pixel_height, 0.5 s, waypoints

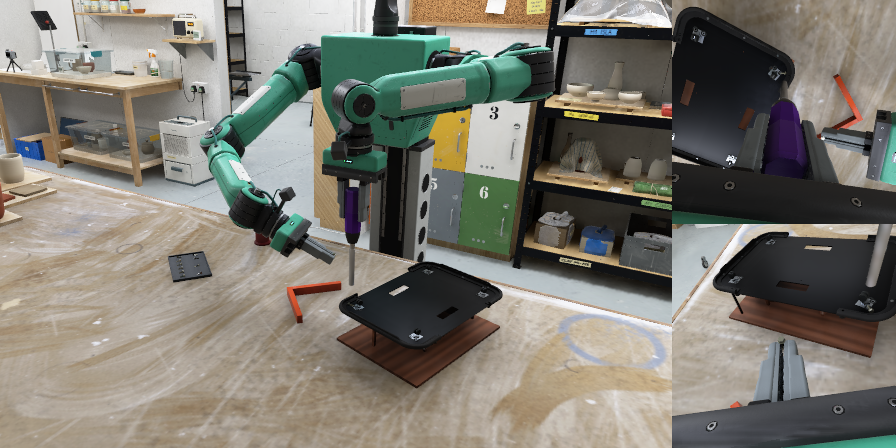R -12 523 1080, 86 45 -24, -27 0 -96, 2. L 35 372 960, 0 100 0, -87 0 49, 29. Base. Camera 650, 0 38 92, 100 -1 0

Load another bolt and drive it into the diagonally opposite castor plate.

R327256127500499500502 L342192298500444500490 B500500500
